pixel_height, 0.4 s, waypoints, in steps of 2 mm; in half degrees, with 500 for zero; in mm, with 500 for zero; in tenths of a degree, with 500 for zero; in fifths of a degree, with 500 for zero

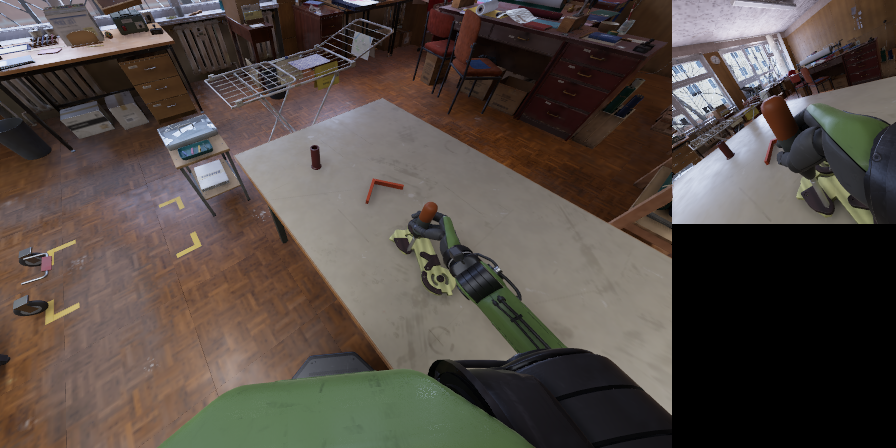R 219 511 375, -68 46 57, 58 -14 80, 3, tips 15 45 122, 24 65 123, 6 61 123, -10 44 57. Base. Head -5 54. Camera 1435, 0 81 59, 100 0 0

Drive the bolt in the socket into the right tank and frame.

R412223459500500499497t499519491i500497499m499491496r500499499 B500500500
